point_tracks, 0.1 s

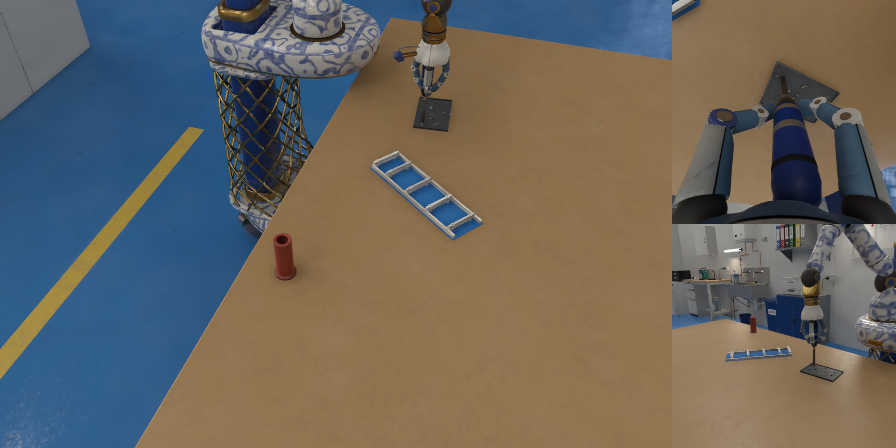R 248 -361 1684, 4 66 75, 27 -73 63, 19, tips 0 -17 144, 21 12 146, -9 5 145. Base. Camera 1056, -1 -71 -71
0: (431.7, 47.5, 1.594)
1: (427.2, 91.2, 1.672)
2: (429.8, 82.5, 1.696)
3: (0.000, -0.017, 0.144)
4: (0.021, 0.012, 0.146)
5: (-0.009, 0.005, 0.145)
base: (0.000, 0.000, 0.000)

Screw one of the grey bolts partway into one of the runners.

0: (431.3, 47.7, 1.594)
1: (425.8, 91.0, 1.672)
2: (430.6, 83.2, 1.694)
3: (-0.001, 0.012, 0.125)
4: (-0.009, -0.012, 0.123)
5: (0.019, -0.013, 0.120)
